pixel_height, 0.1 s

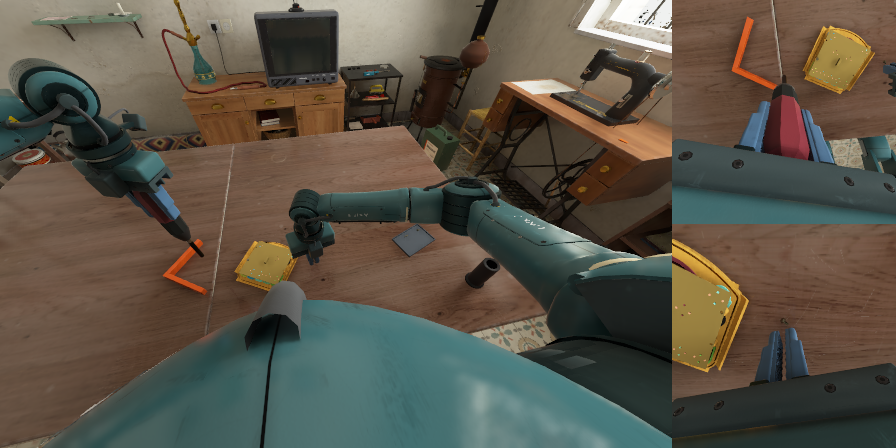R -63 548 321, 0 100 0, 91 1 41, 6. L -335 317 292, 0 100 0, 99 0 -15, 33. Base. Camera 583, 0 77 63, 100 0 0

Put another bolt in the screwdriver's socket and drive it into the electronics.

R313258034500493500502 L160209267500500500467 B500500500
